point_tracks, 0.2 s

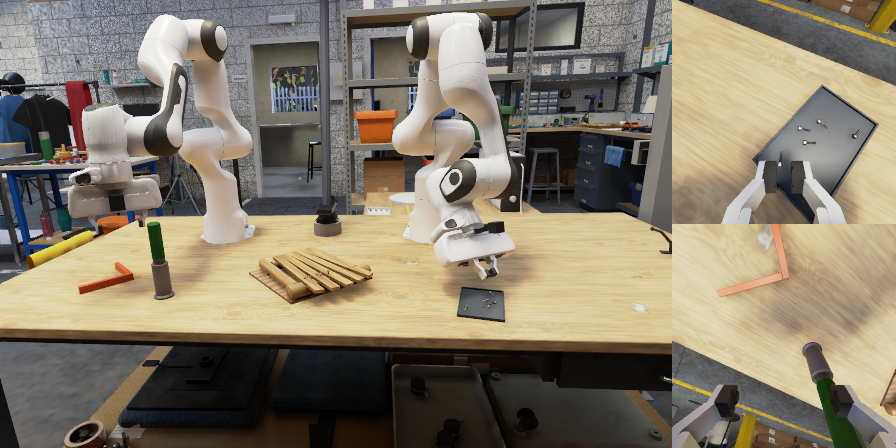R -528 2 1038, 4 97 26, 88 -15 45, 80. L 353 112 982, 30 83 -47, -92 13 -36, 12. Camera 436, -4 -96 -26
0: (111.4, 175.2, 1.007)
1: (96.8, 227.1, 1.015)
2: (141.8, 220.9, 1.060)
10: (464.0, 228.2, 1.038)
11: (481.7, 272.6, 0.976)
12: (492.6, 270.2, 0.987)

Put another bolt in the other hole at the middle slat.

0: (111.2, 175.2, 1.007)
1: (96.8, 227.2, 1.015)
2: (141.8, 220.8, 1.060)
10: (467.3, 232.6, 1.042)
11: (484.4, 277.0, 0.978)
12: (495.5, 274.7, 0.989)
